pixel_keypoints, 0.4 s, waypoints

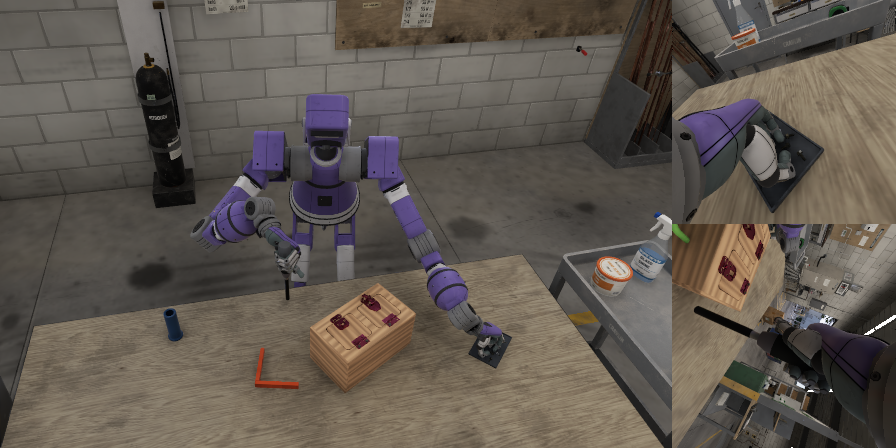R -149 146 1385, -16 85 -50, 99 17 -4, 0, tips 65 96 78, 21 30 73, 6 27 61, -11 25 59. L 506 424 1673, 12 89 44, -86 31 -40, 7, tips 17 -31 107, 18 -62 108, 7 -43 74, -10 -40 66. Base. Camera 1386, 3 -76 -64

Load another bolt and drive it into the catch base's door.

R454522500441578500448580500t499499502i501500496m499502498r501502495 L653648501648696500656689502t499501501i500500500m500500499r500500500 B500500500
